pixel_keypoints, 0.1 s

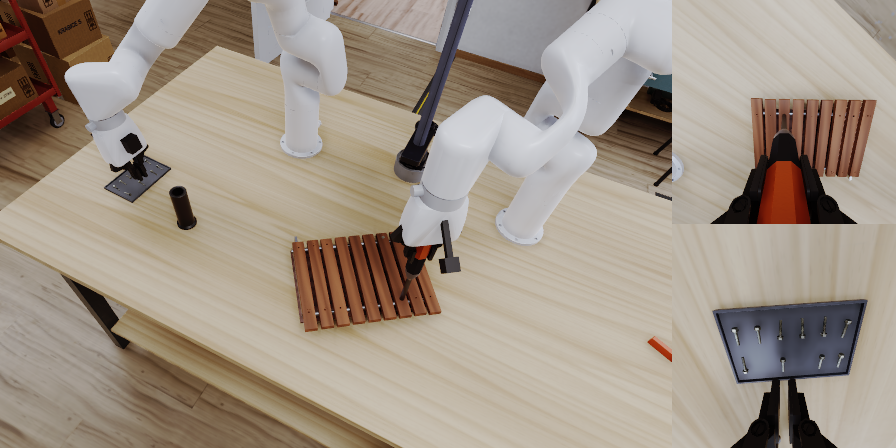R -511 -139 1124, 9 66 75, 52 -67 53, 8. L 158 45 817, -7 62 78, -98 11 -17, 31. Camera 887, 8 -62 -78

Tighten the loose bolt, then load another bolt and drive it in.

R282365506298428504308415507 L598475510577538511588536505
